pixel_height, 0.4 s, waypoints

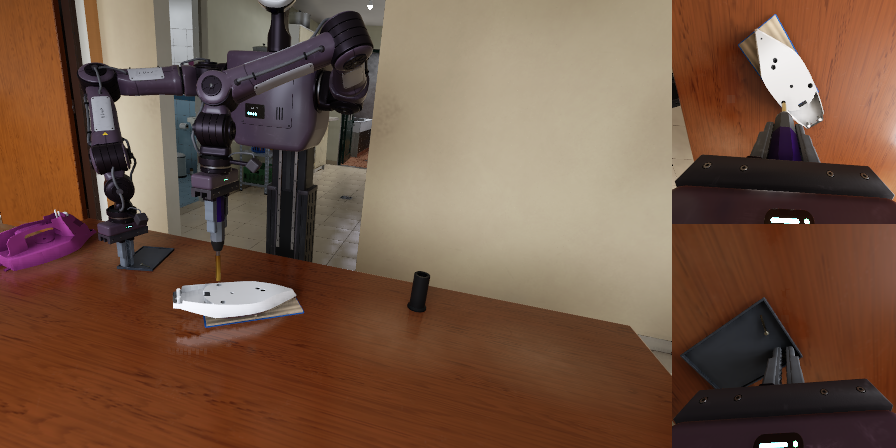R -536 478 943, 0 100 0, -45 0 -89, 6. L -242 295 794, 0 100 0, -28 0 -96, 29. Base. Camera 493, 3 32 95, 100 -8 0

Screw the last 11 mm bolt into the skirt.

R132257022500501501502 L216223199500500500471 B500500500
